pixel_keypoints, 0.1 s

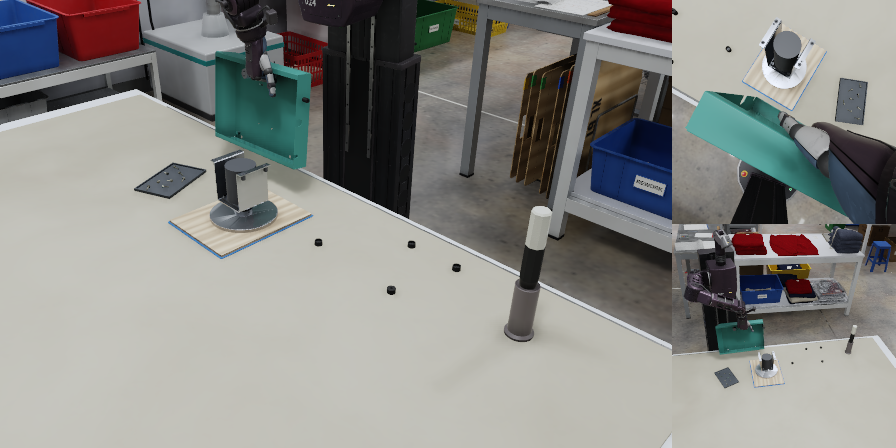R -114 -316 1456, 70 33 64, -49 87 9, 0, tips 54 81 67, 19 38 48, 4 38 46, -11 38 46, -24 39 45. Base. Camera 705, 1 -86 -51

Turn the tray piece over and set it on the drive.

R405243499450278500445290500t499500500i500501499m500501498r500501498l500500500 B509548500
